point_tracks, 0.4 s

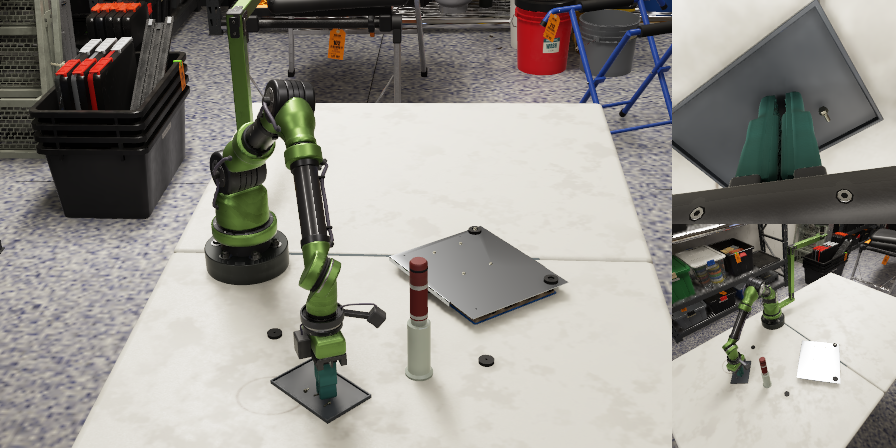R -16 270 1632, 4 88 47, 28 44 -85, 6. Camera 1019, -4 -88 -47
0: (322.0, 326.3, 1.576)
1: (323.2, 382.6, 1.643)
2: (327.6, 391.8, 1.621)

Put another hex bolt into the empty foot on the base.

0: (321.6, 316.8, 1.573)
1: (324.2, 374.1, 1.639)
2: (327.5, 381.3, 1.622)
